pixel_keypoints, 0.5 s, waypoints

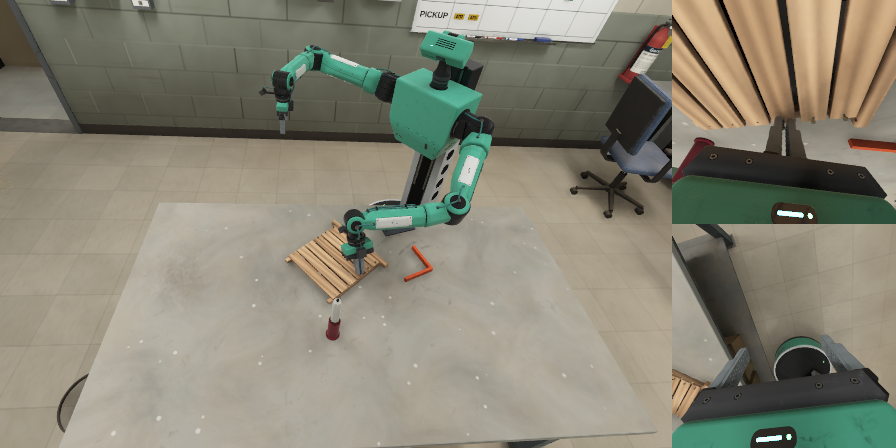R -239 -460 1610, -7 68 73, 0 -73 68, 106. L 90 176 1329, 12 89 44, 91 -27 30, 6. Base. Camera 1127, 8 -68 -73

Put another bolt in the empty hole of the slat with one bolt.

R447314500446361500449339500 L520528503524567501520569504 B500500500
